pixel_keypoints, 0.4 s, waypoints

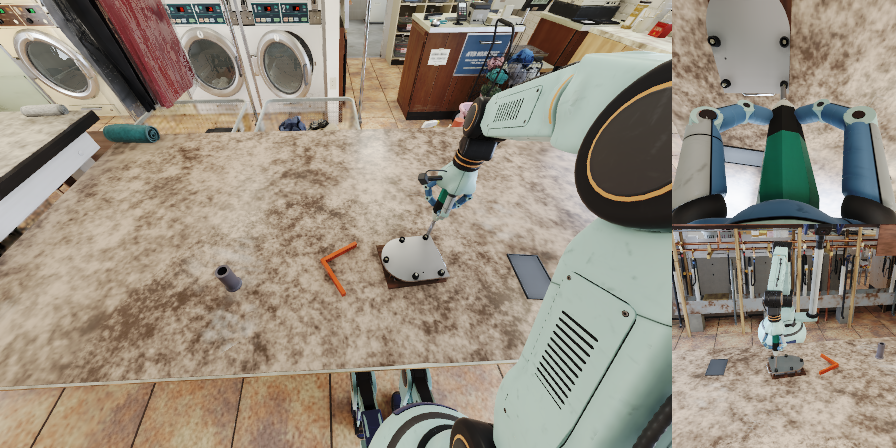R 290 -40 624, -3 64 77, 38 -70 60, 28, tips 0 -22 132, 19 10 133, -19 12 132. Base. Camera 639, 0 -62 -79

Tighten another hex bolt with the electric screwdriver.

R664470286631532326634517316t500517488i474485478m523486481 B500500500
